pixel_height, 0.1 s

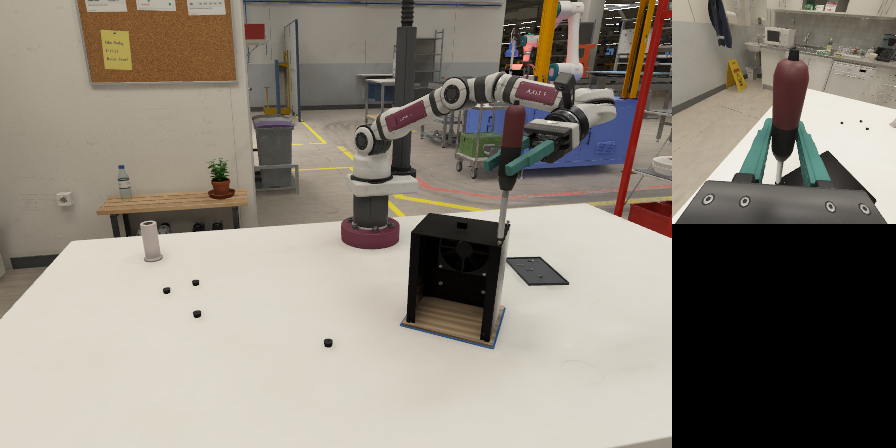R 262 160 713, -81 31 -49, -52 0 85, 31. Camera 497, 0 34 94, 100 1 0

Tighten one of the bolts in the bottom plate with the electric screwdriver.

R500167332500500500470
